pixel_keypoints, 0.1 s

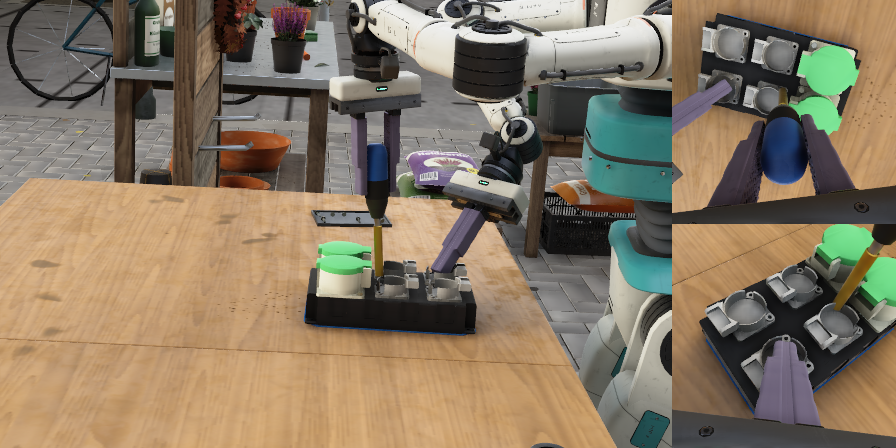R 165 68 1748, -53 79 -30, -72 -23 66, 0. L 60 -60 1699, 2 95 32, -93 13 -33, 36. Base. Camera 1363, 6 -96 -27

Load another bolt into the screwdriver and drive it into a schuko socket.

R640487502610582504600577504 L536318499526437500553431498 B500500500
